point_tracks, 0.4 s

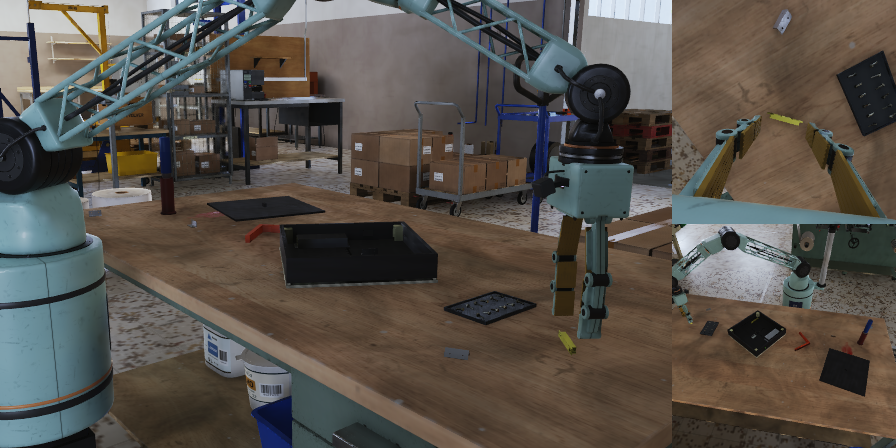R 377 139 1047, -1 98 22, -6 -22 97, 87. Base. Camera 419, 0 -98 -22
0: (581.9, 237.3, 1.021)
1: (590.0, 323.9, 0.995)
2: (561.7, 300.2, 1.099)
base: (0.000, 0.000, 0.000)

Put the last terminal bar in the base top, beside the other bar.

0: (580.8, 245.6, 1.024)
1: (585.7, 332.2, 0.998)
2: (563.5, 307.8, 1.102)
